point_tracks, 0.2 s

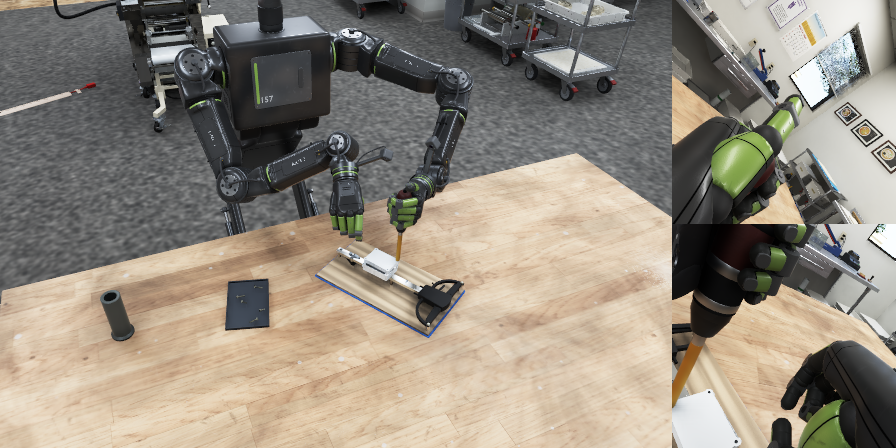R 53 36 1231, 13 92 37, -3 37 -93, 1, tips 18 35 107, 19 59 108, 6 43 74, -10 40 66, -21 39 59. L 91 -45 1127, -92 13 -37, -38 -50 78, 0, tips 68 -94 80, 22 -41 78, 5 -33 70, -11 -31 67, -29 -43 75. Base. Camera 907, 1 -79 -62
0: (351.4, 189.4, 1.187)
1: (357.7, 236.6, 1.241)
2: (357.8, 240.2, 1.221)
3: (0.018, 0.035, 0.107)
4: (0.019, 0.059, 0.108)
5: (0.006, 0.043, 0.074)
6: (-0.010, 0.040, 0.066)
7: (-0.021, 0.039, 0.059)
10: (426.9, 195.3, 1.171)
11: (376.1, 199.5, 1.135)
12: (380.3, 203.9, 1.119)
13: (0.068, -0.094, 0.080)
14: (0.022, -0.041, 0.078)
15: (0.005, -0.033, 0.070)
16: (-0.011, -0.031, 0.067)
17: (-0.029, -0.043, 0.075)
base: (0.000, 0.000, 0.000)

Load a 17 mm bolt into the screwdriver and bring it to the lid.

0: (351.5, 189.6, 1.187)
1: (357.8, 236.9, 1.241)
2: (357.9, 240.5, 1.221)
4: (0.019, 0.058, 0.107)
6: (-0.010, 0.041, 0.065)
10: (426.8, 196.7, 1.170)
11: (376.1, 200.3, 1.133)
12: (380.3, 204.7, 1.118)
13: (0.065, -0.095, 0.080)
14: (0.022, -0.041, 0.075)
15: (0.005, -0.034, 0.065)
16: (-0.011, -0.032, 0.063)
17: (-0.029, -0.043, 0.074)
